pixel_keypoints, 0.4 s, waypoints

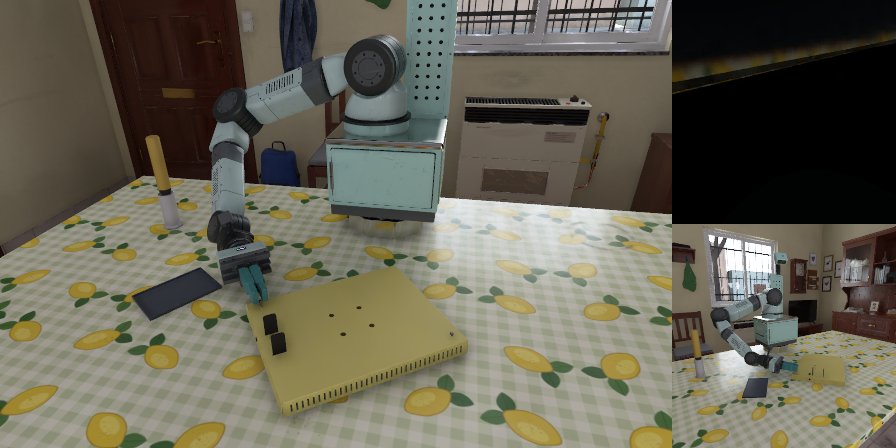R -139 123 784, 42 50 -76, 91 -23 36, 6. Camera 1282, -4 -88 -46

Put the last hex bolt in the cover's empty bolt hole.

R405547501417604502428600499
